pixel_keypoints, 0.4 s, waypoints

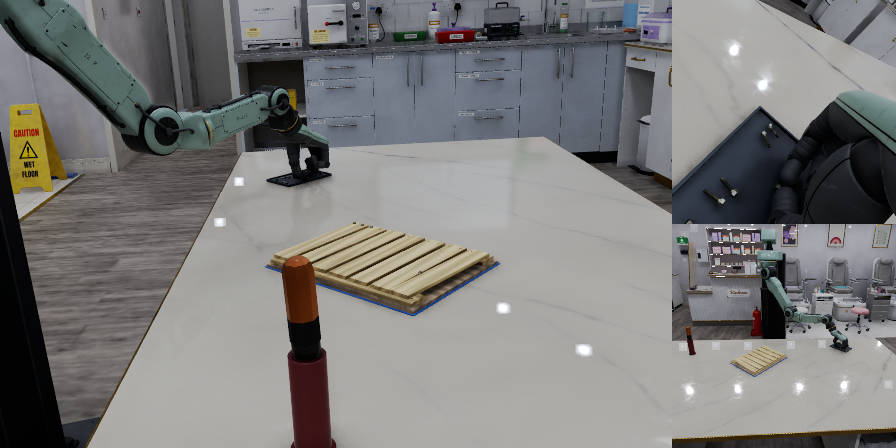R -75 -120 1773, 7 94 34, 63 -31 71, 0, tips 22 45 128, 24 69 131, 8 52 89, -13 48 79. Base. Camera 445, -5 -95 -32

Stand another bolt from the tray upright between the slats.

R467367501469435501474432501t500501500i500500500m500500500r500500500 B500500500
